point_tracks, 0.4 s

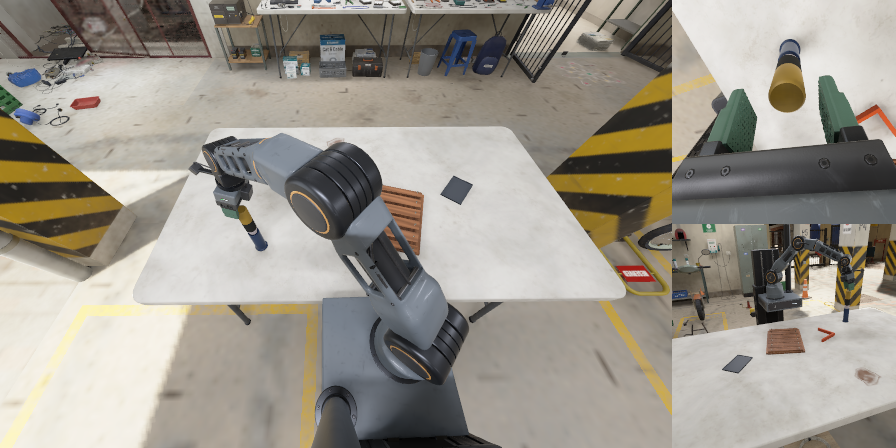R -291 -56 655, -24 51 83, 14 -83 55, 59. Base. Camera 773, 0 -55 -83
0: (229.2, 175.8, 0.556)
1: (230.1, 214.7, 0.634)
2: (240.4, 193.6, 0.677)
base: (0.000, 0.000, 0.000)

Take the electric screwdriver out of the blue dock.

0: (234.8, 187.4, 0.592)
1: (235.0, 223.0, 0.669)
2: (244.5, 202.4, 0.713)
